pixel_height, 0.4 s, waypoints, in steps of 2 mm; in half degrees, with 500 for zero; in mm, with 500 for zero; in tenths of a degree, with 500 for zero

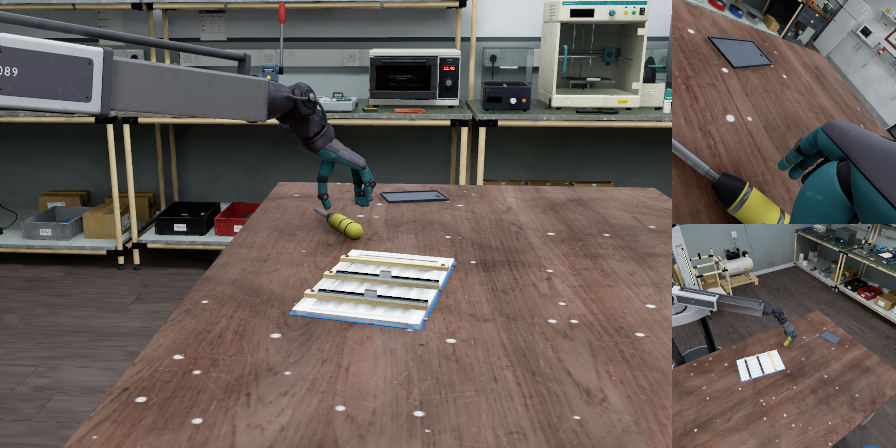R 14 341 1448, 0 100 0, 90 0 43, 56, tips 15 12 122, 21 83 123, 4 83 123, -12 84 119, -28 85 106. Base. Camera 1165, 0 26 97, 100 0 0

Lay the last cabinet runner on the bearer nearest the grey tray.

R343199413500500500502t500496501i499504500m500494499r500498500l500500500 B500500500
